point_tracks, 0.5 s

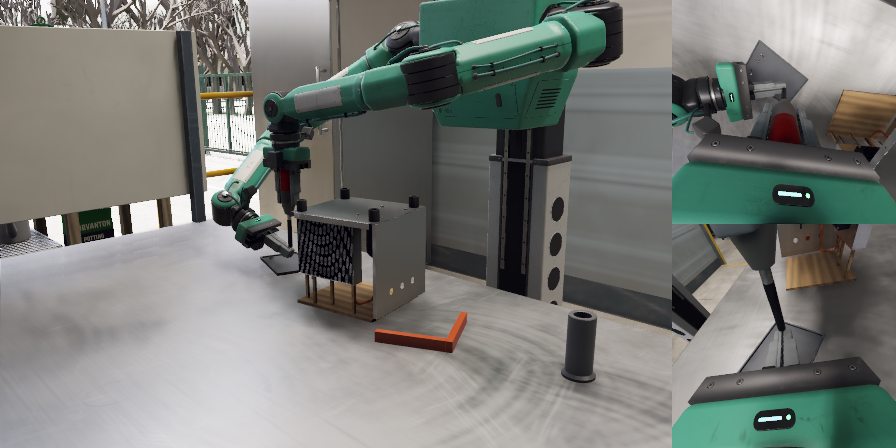R -115 65 1431, 77 51 -39, -55 21 -81, 2. L -110 -58 1396, 3 97 24, 74 14 -65, 34. Camera 438, -3 -97 -24
0: (250.2, 224.7, 1.477)
1: (289.3, 249.2, 1.439)
2: (283.7, 251.5, 1.422)
10: (284.9, 146.0, 1.367)
11: (295.7, 199.3, 1.378)
12: (279.4, 196.7, 1.413)

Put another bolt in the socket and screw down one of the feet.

0: (250.3, 224.7, 1.477)
1: (289.2, 249.3, 1.439)
2: (283.9, 251.5, 1.422)
10: (284.8, 145.7, 1.368)
11: (295.8, 198.2, 1.387)
12: (279.2, 197.1, 1.406)
